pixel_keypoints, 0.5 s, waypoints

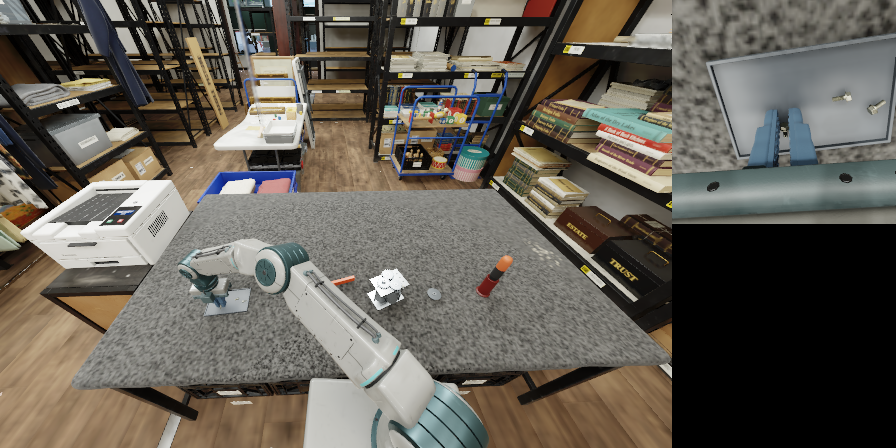R -418 288 814, 0 75 66, 100 -5 6, 8. Base. Camera 766, 0 -75 -66

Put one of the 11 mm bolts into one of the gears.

R372579459383608468388608466 B500500500
